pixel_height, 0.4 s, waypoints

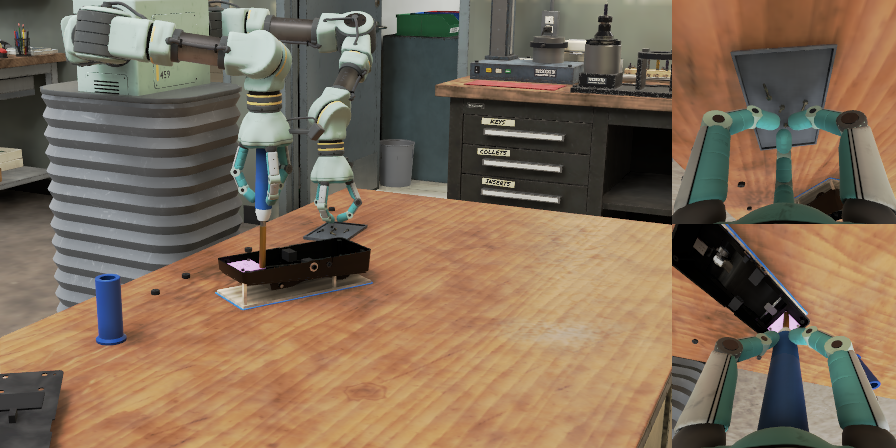R -119 384 1637, 1 100 1, -66 1 -75, 22, tips 0 -15 146, 15 6 146, -22 12 146. L -3 550 2089, 4 99 -13, 100 -3 9, 12, tips 0 14 132, 12 -7 132, -12 -7 133. Base. Camera 576, 0 26 97, 100 0 0

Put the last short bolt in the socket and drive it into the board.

R264183213500500501485t500525485i469484476m531483480 L332221026500500500501t500500500i500500500m500500500 B500500500
